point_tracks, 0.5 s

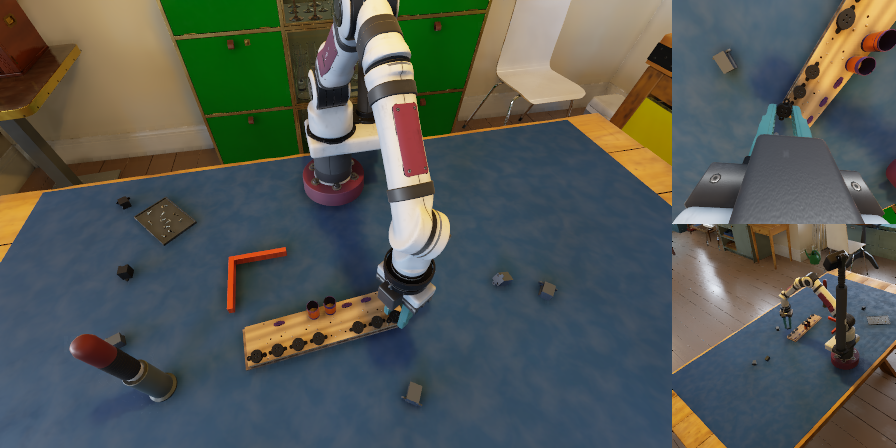R 108 163 558, 4 64 77, -63 -58 51, 22. Camera 614, -3 -64 -77
0: (403.7, 280.8, 0.466)
1: (403.9, 322.5, 0.547)
2: (386.7, 305.3, 0.569)

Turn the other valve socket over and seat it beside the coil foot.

0: (338.6, 294.3, 0.484)
1: (344.9, 334.3, 0.564)
2: (335.1, 315.8, 0.587)
